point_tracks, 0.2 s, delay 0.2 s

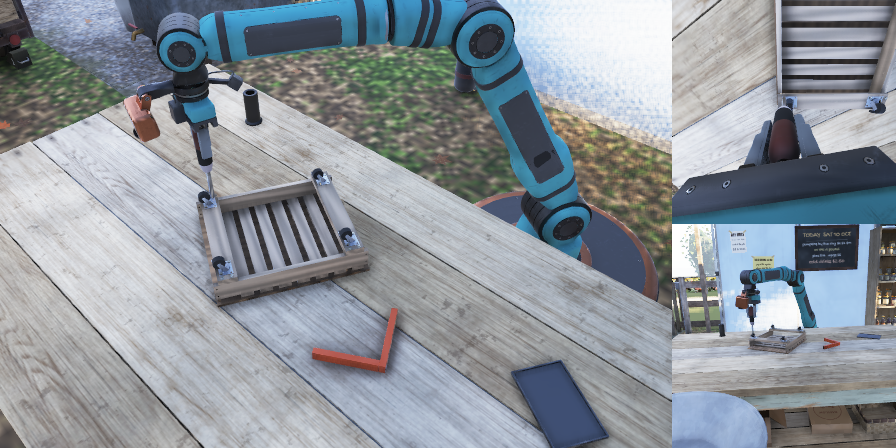R -269 -155 1187, 1 74 68, 51 58 -64, 30. Base. Camera 889, -1 -73 -68
0: (191.2, 93.9, 1.106)
1: (197.5, 140.4, 1.203)
2: (206.3, 152.5, 1.172)
base: (0.000, 0.000, 0.000)

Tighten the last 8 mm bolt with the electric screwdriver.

0: (191.5, 95.9, 1.109)
1: (200.3, 145.7, 1.197)
2: (203.9, 150.6, 1.184)
